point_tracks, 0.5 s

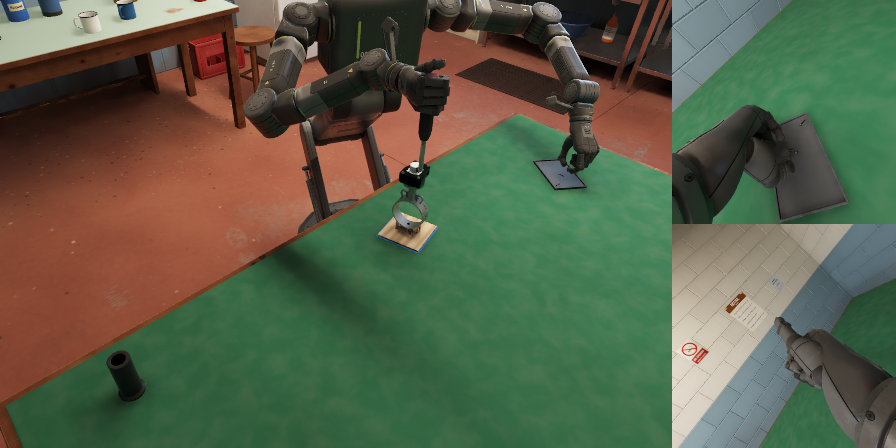R 249 -274 977, 95 15 -27, -30 54 -79, 0, tips 66 95 80, 22 38 68, 5 35 63, -11 34 63, -29 46 73. L 670 -158 1453, -19 78 59, -20 -62 76, 4, tips 18 -33 107, 18 -61 107, 7 -43 74, -10 -40 66, -21 -39 60. Base. Camera 835, 0 -77 -64
0: (401.3, 79.2, 1.009)
1: (462.3, 81.9, 0.984)
2: (461.2, 85.1, 0.969)
3: (0.066, 0.095, 0.080)
4: (0.022, 0.038, 0.068)
5: (0.005, 0.035, 0.063)
6: (-0.011, 0.034, 0.063)
7: (-0.029, 0.046, 0.073)
10: (584.8, 132.3, 1.382)
11: (562.5, 166.7, 1.462)
12: (567.0, 171.2, 1.444)
13: (0.018, -0.033, 0.107)
14: (0.018, -0.061, 0.107)
15: (0.007, -0.043, 0.074)
16: (-0.010, -0.040, 0.066)
17: (-0.021, -0.039, 0.060)
base: (0.000, 0.000, 0.000)

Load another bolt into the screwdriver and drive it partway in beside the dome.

0: (401.3, 78.7, 1.008)
1: (462.3, 81.7, 0.984)
2: (461.3, 84.9, 0.968)
3: (0.064, 0.096, 0.080)
4: (0.022, 0.041, 0.064)
5: (0.005, 0.038, 0.059)
6: (-0.012, 0.037, 0.060)
7: (-0.029, 0.046, 0.072)
10: (587.9, 134.4, 1.367)
11: (566.2, 166.7, 1.457)
12: (565.8, 170.8, 1.440)
13: (0.017, -0.033, 0.106)
15: (0.007, -0.043, 0.073)
